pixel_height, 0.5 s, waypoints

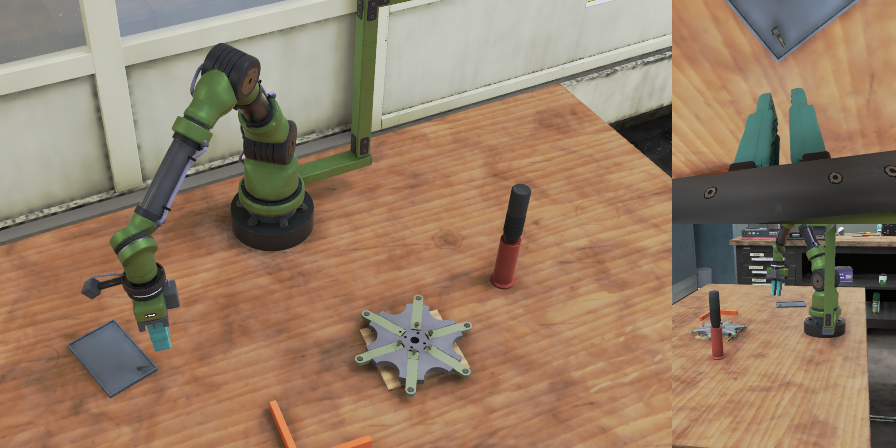R -267 1213 1021, 9 100 -1, -22 3 97, 15. Camera 1290, 2 68 74, 100 -3 0

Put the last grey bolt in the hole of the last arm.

R142344062500467511500
